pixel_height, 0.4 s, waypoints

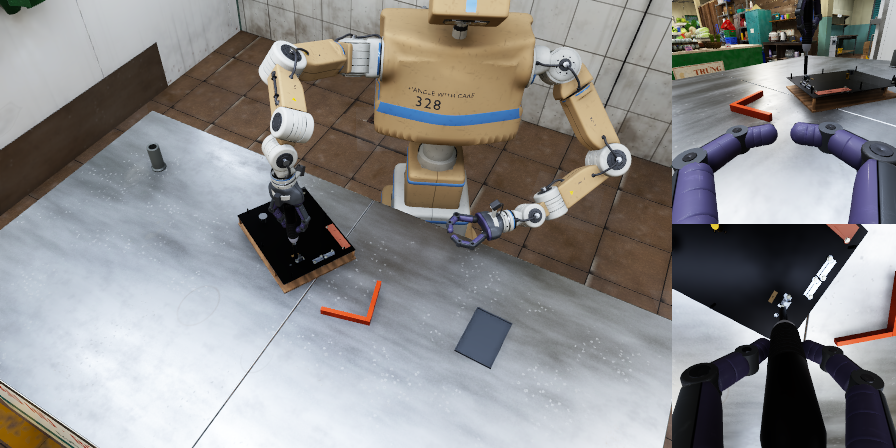R -116 1083 948, 5 100 -5, 88 -7 -47, 22, tips 0 -18 145, 0 21 146. L 298 1160 982, -96 3 -26, -26 0 97, 9, tips 0 13 130, 0 -13 131. Base. Camera 1270, 0 75 66, 100 0 0

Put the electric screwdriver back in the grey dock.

R290225184500500500485t500527486i500459477 L448234110500500500501t500500500i500500500
